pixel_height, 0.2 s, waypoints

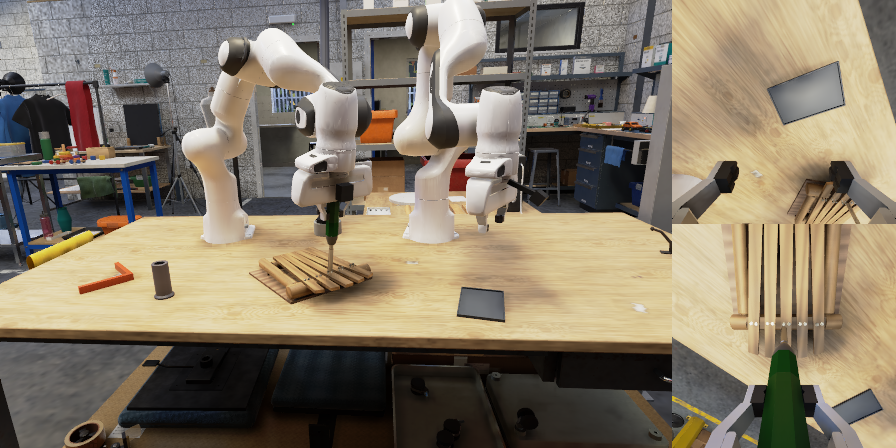R -16 235 953, -8 99 12, 83 0 56, 29. L 338 256 909, 0 100 1, -65 0 -76, 80. Camera 436, -1 26 96, 100 4 0

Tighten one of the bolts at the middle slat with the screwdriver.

R331213200500500500471 L491221180
